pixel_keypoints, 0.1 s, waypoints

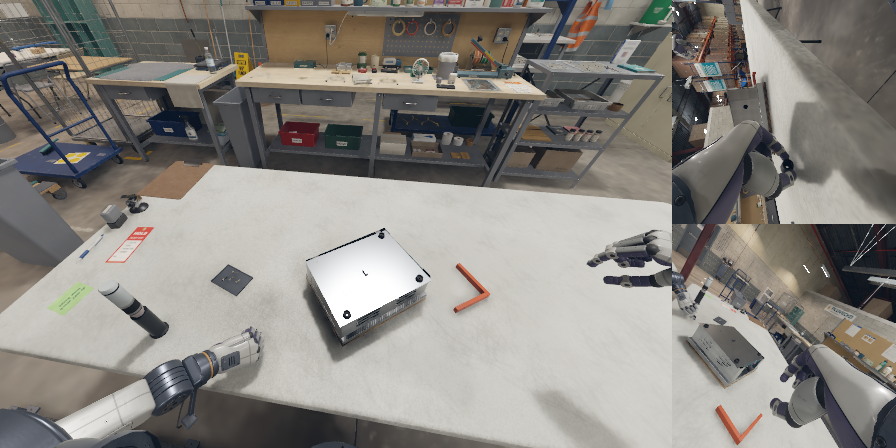R 512 89 468, -39 40 83, -67 -74 4, 15, tips 15 26 124, 15 68 125, 7 43 74, -10 40 66, -21 39 60. L -227 309 675, -2 -10 99, -100 2 -2, 6, tips 15 -32 124, 16 -62 125, 7 -44 67, -10 -42 59, -22 -41 54. Base. Camera 1466, 0 -72 -70

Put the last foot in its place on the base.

R862539500773580500758556500t500500500i500500500m500500500r500500499l500500500 L402703490415660492422659492t500495499i500505499m500500500r500501500l500500500 B500500500
